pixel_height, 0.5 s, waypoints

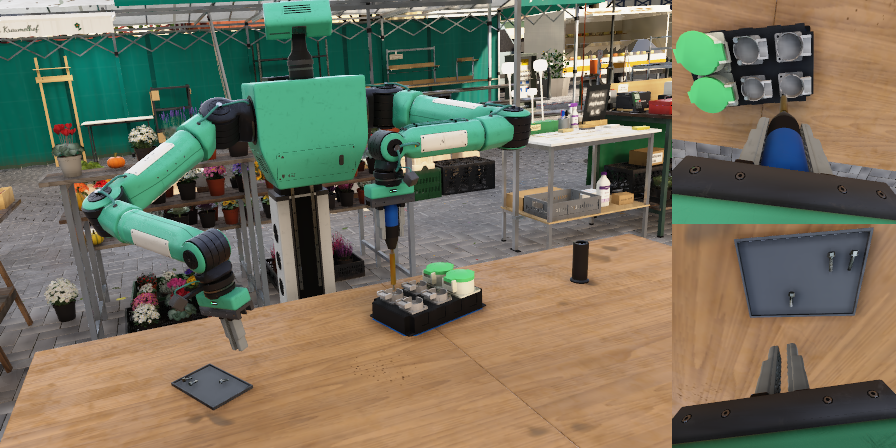R -239 526 1045, 17 98 4, -80 12 59, 8. L 105 390 1304, 0 100 -1, -95 0 -32, 36. Base. Camera 600, -2 27 96, 100 7 0

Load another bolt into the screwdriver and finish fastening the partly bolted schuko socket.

R223360049499536520501 L390231211501500500464 B500499500
